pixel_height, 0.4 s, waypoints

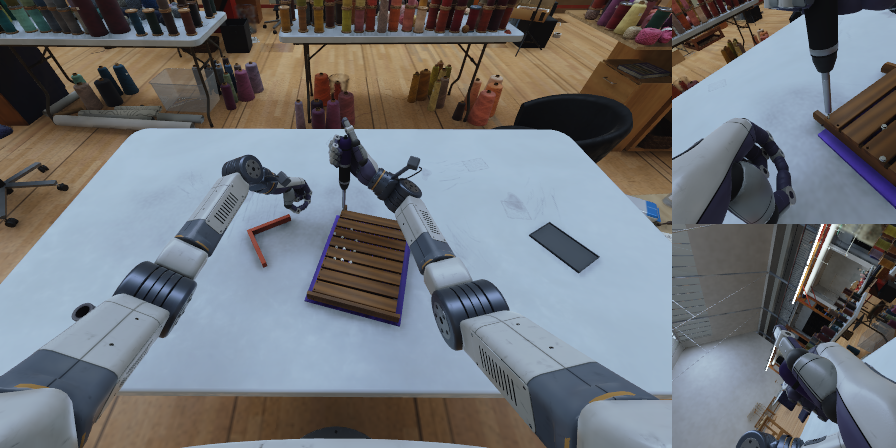R -28 390 563, -94 -29 -19, -13 -22 97, 0, tips 65 97 78, 21 42 83, 5 41 79, -12 39 75, -29 45 71. L -92 594 565, 30 94 -17, -50 0 -87, 0, tips 18 -41 106, 20 -52 107, 7 -45 62, -10 -43 56, -22 -42 51. Base. Head 0 49. Camera 648, 0 76 65, 100 0 0

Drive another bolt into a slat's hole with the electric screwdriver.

R324149258499500500500t499499502i500499496m500501495r501501495l500500498 L303208054t501495497i500505498m500500500r500500500l500500500 B500501500 E501500
